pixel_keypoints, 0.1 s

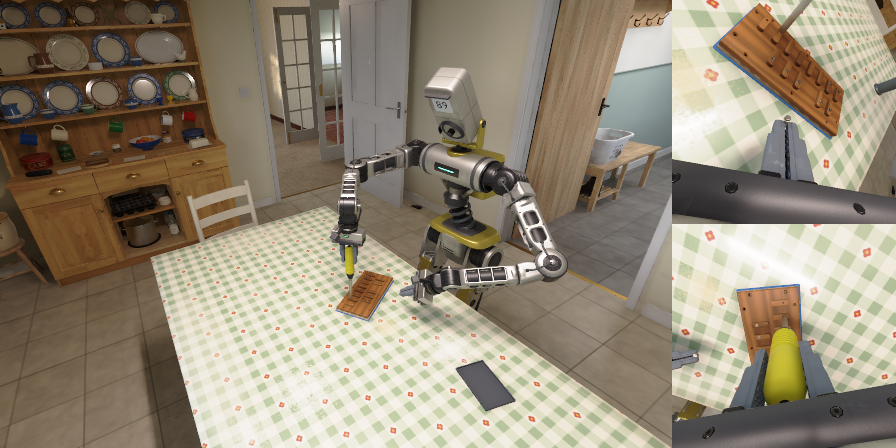R 48 126 1307, 4 89 46, -94 -12 32, 32. L 246 250 1328, -60 34 73, 21 -81 55, 2. Base. Camera 936, -5 -88 -47

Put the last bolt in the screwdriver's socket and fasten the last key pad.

R511509503515554506509552499 L585583523559589520559592524 B500500500
